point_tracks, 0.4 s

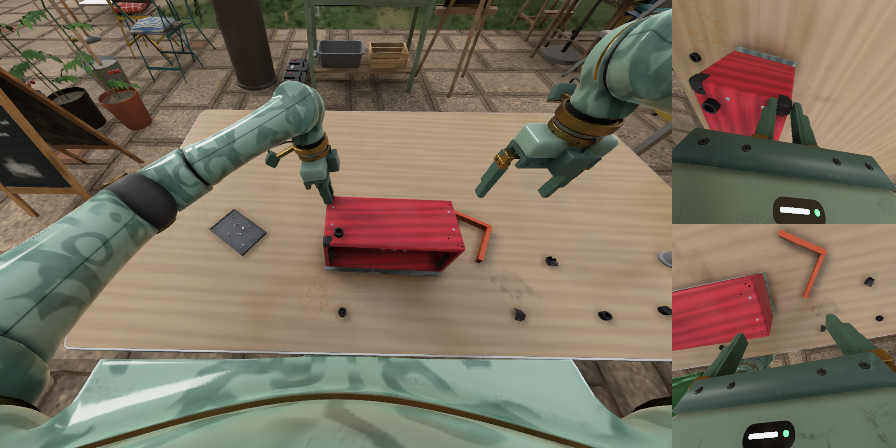R 331 -63 415, 0 54 84, 100 0 0, 110. L -19 -71 545, 21 60 77, 6 -79 61, 21. Base. Head 0 57. Camera 585, 0 -54 -84
0: (570.9, 131.3, 0.314)
1: (478.6, 188.8, 0.415)
2: (548.8, 188.7, 0.415)
10: (312.9, 152.0, 0.453)
11: (327.9, 187.8, 0.558)
12: (326.5, 199.8, 0.533)
base: (0.000, 0.000, 0.000)
head: (0.000, 0.996)

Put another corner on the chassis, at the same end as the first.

10: (313.8, 152.6, 0.453)
11: (328.9, 186.4, 0.562)
12: (327.1, 202.6, 0.529)
